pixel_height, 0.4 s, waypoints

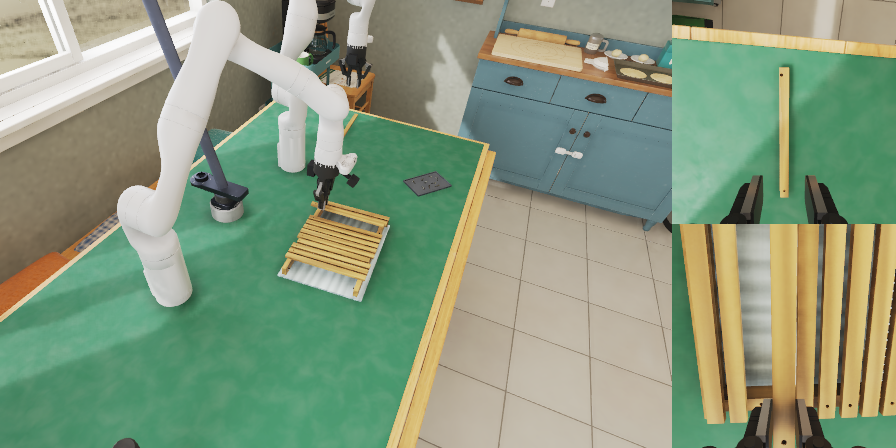R 4 786 960, -5 100 -4, -34 -5 -94, 15. L 109 693 1609, -1 100 -2, 95 0 -32, 30. Camera 889, 4 67 74, 100 -5 0

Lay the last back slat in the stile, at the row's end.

R322201097500500500498 L353080193502500500500
